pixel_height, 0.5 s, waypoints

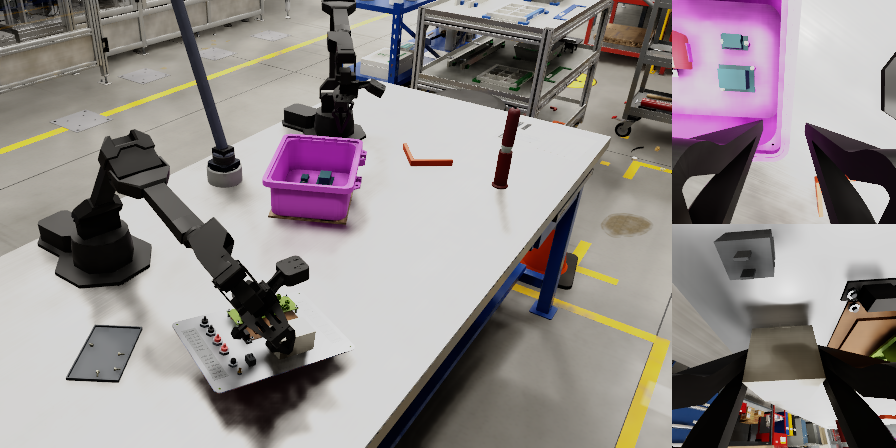R -73 784 884, 39 89 26, -55 0 84, 48. L 42 702 1699, 0 100 0, 13 0 99, 38. Camera 852, 2 52 86, 100 -3 0

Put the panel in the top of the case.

R264314105500500500490 L342126151500500500499
